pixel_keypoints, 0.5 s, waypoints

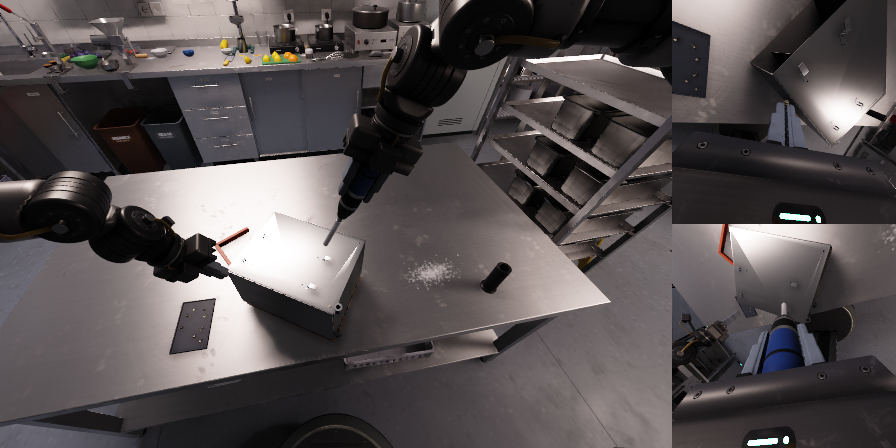R 35 -59 456, -36 64 68, 93 24 27, 37. L -264 112 588, 38 46 81, 88 -45 -15, 2. Base. Camera 1497, 0 -68 -73

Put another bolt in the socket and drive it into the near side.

R565347568520426556529432537 L366515482416539477412537486 B500500500
